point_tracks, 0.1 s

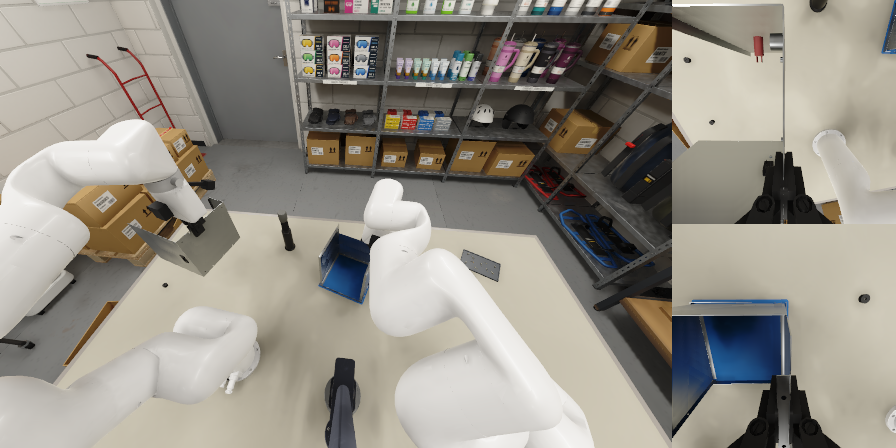R 136 95 772, 0 69 72, 91 30 -28, 7. L -390 9 621, 0 69 73, 92 28 -26, 0. Camera 1568, 0 -68 -73
0: (379.5, 226.9, 0.686)
1: (370.7, 249.2, 0.776)
2: (378.3, 251.8, 0.768)
10: (171.7, 192.1, 0.534)
11: (197.3, 227.3, 0.618)
12: (191.7, 225.2, 0.624)

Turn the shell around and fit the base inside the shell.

0: (379.4, 227.6, 0.686)
1: (367.8, 248.6, 0.781)
2: (381.2, 253.2, 0.767)
10: (171.6, 191.7, 0.533)
11: (197.0, 227.0, 0.618)
12: (191.5, 224.9, 0.623)
